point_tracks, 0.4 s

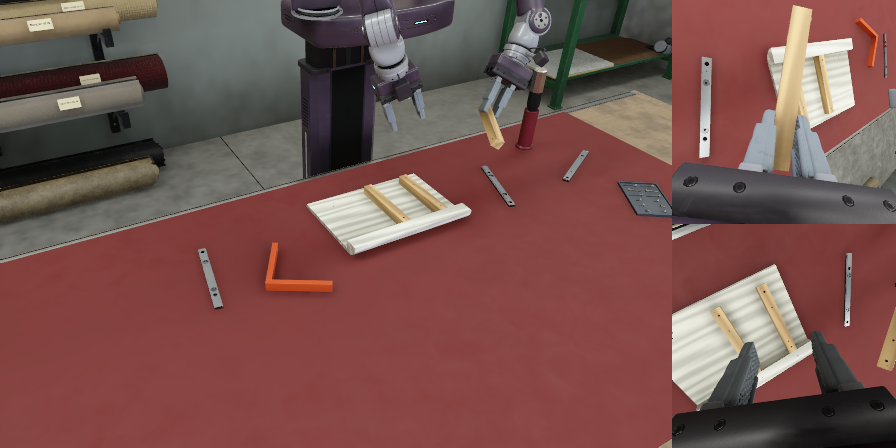R 157 -236 1305, 30 66 69, 91 -41 -1, 56. L 362 -268 1380, -43 90 6, -87 -39 -29, 21. Base. Camera 1543, 1 -81 -58
0: (392.8, 71.9, 1.222)
1: (389.8, 124.0, 1.306)
2: (421.1, 109.9, 1.305)
10: (511.9, 62.2, 1.372)
11: (482.1, 105.2, 1.374)
12: (495.9, 113.0, 1.386)
base: (0.000, 0.000, 0.000)

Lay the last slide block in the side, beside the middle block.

0: (407.2, 70.4, 1.248)
1: (421.6, 114.6, 1.337)
2: (450.2, 95.3, 1.308)
10: (494.7, 71.2, 1.387)
11: (463.1, 110.9, 1.385)
12: (467.8, 115.7, 1.397)
